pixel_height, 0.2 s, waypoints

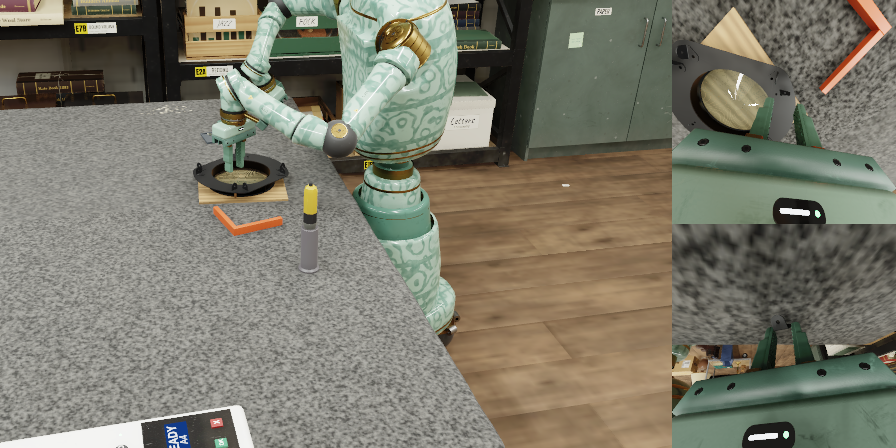R -141 955 2535, 38 86 33, -65 0 76, 22. L -230 867 1924, -1 100 2, -62 1 -79, 29. Base. Camera 975, 2 47 88, 100 -4 0

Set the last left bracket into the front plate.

R281109037499500500494 L233159115507481499501 B500500500
